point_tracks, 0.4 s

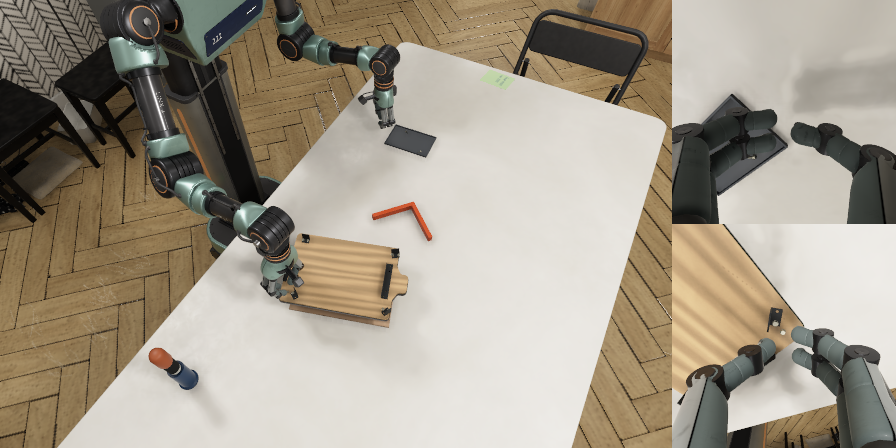R -122 145 1064, 2 57 82, -75 56 -37, 14, tips 0 -16 146, 12 15 146, -12 15 147. L 154 -342 1475, 5 55 83, -31 -79 54, 11, tips 0 14 130, 12 -14 131, -12 -14 131. Base. Camera 1088, -5 -56 -83
0: (277.8, 257.9, 0.966)
1: (289.8, 279.1, 1.070)
2: (278.6, 287.7, 1.057)
3: (0.000, -0.016, 0.146)
4: (0.012, 0.015, 0.146)
5: (-0.012, 0.015, 0.147)
10: (382.4, 91.6, 1.375)
11: (379.5, 117.3, 1.483)
12: (382.8, 123.5, 1.467)
13: (0.000, 0.014, 0.130)
14: (0.012, -0.014, 0.131)
15: (-0.012, -0.014, 0.131)
base: (0.000, 0.000, 0.000)

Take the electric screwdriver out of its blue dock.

0: (277.1, 254.4, 0.951)
1: (289.3, 276.0, 1.056)
2: (277.9, 284.8, 1.043)
3: (0.000, -0.016, 0.145)
4: (0.012, 0.015, 0.147)
5: (-0.012, 0.015, 0.146)
10: (382.4, 91.7, 1.375)
11: (379.5, 117.4, 1.483)
12: (382.8, 123.5, 1.467)
15: (-0.012, -0.013, 0.131)
